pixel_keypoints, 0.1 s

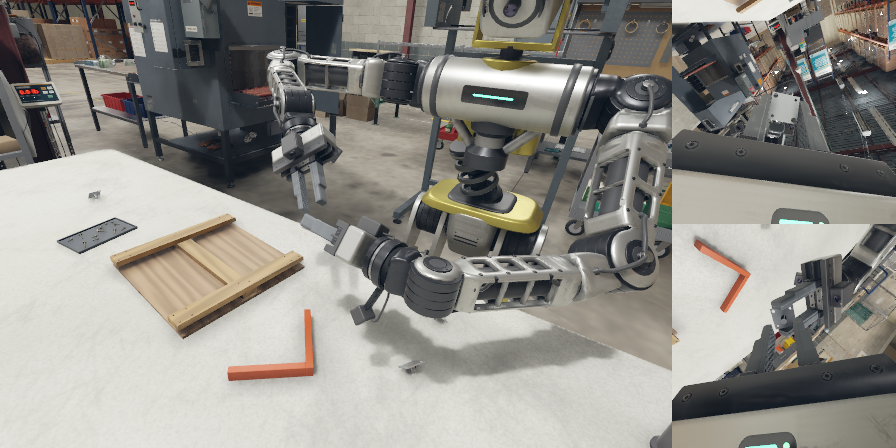R -40 -38 578, 17 89 -42, 83 -36 -42, 24. L -30 3 556, -72 -36 60, -53 -28 -80, 31. Base. Camera 481, 4 -87 -48

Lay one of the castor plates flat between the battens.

R467390488466485487487470487 L539549500477500523484505478 B500500500
